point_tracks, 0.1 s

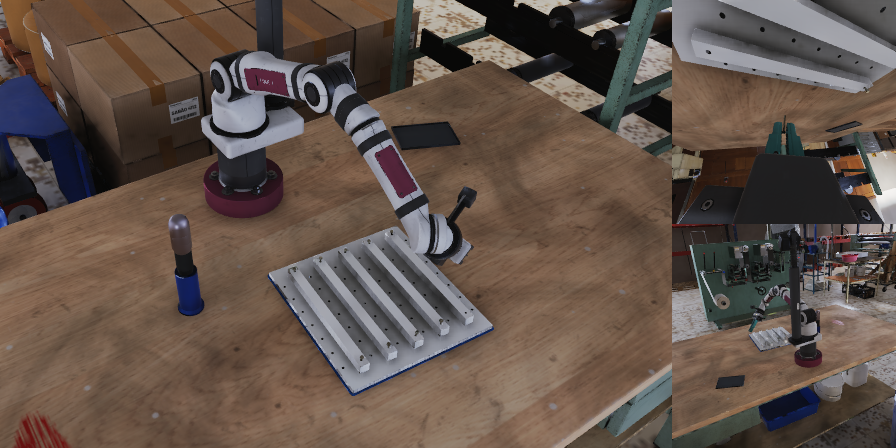R 228 42 1303, 36 11 92, -73 -58 36, 6. Camera 968, 3 -76 -65
0: (445.0, 239.8, 1.192)
1: (465.2, 249.8, 1.298)
2: (453.8, 241.4, 1.308)

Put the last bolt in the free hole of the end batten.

0: (435.8, 261.0, 1.167)
1: (467.0, 268.9, 1.264)
2: (458.5, 262.2, 1.274)
